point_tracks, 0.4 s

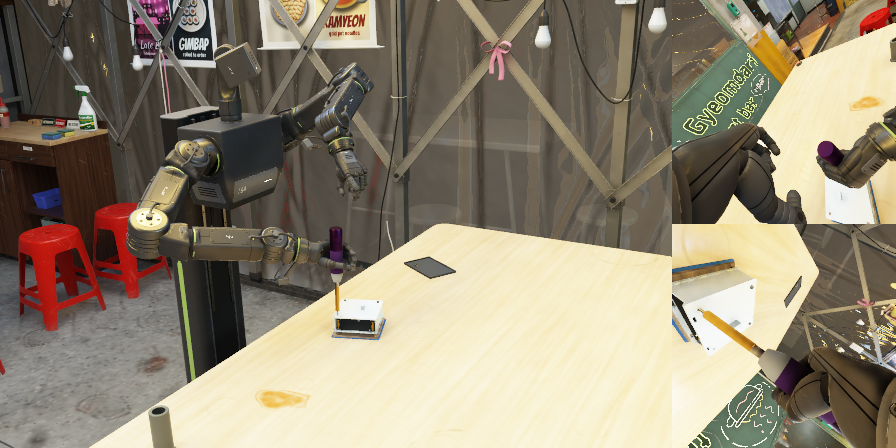R 38 107 1749, 85 36 -39, 47 -20 86, 0, tips 11 40 100, 17 39 104, 3 37 102, -10 38 102, -23 41 91. L 31 -61 1761, 5 95 31, -44 -26 86, 31, tips 13 -9 91, 13 -69 92, 6 -36 63, -8 -34 56, -18 -33 50. Base. Camera 837, -5 -95 -31
0: (309.5, 248.7, 1.795)
1: (348.7, 268.0, 1.740)
2: (352.4, 265.9, 1.757)
3: (0.011, 0.040, 0.100)
4: (0.017, 0.039, 0.104)
5: (0.003, 0.037, 0.102)
6: (-0.010, 0.038, 0.102)
7: (-0.023, 0.041, 0.091)
10: (345.5, 150.4, 1.724)
11: (342.9, 195.8, 1.783)
12: (352.3, 200.5, 1.740)
13: (0.013, -0.009, 0.091)
14: (0.013, -0.069, 0.092)
15: (0.006, -0.036, 0.063)
16: (-0.008, -0.034, 0.056)
17: (-0.018, -0.033, 0.050)
base: (0.000, 0.000, 0.000)

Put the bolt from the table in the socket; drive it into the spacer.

0: (310.0, 248.6, 1.795)
1: (349.1, 268.1, 1.740)
2: (352.9, 266.0, 1.757)
3: (0.018, 0.067, 0.083)
4: (0.015, 0.016, 0.089)
5: (0.004, 0.033, 0.099)
7: (-0.022, 0.041, 0.091)
10: (345.5, 150.3, 1.724)
11: (342.9, 195.7, 1.783)
12: (352.2, 200.5, 1.740)
15: (0.006, -0.036, 0.062)
16: (-0.008, -0.034, 0.055)
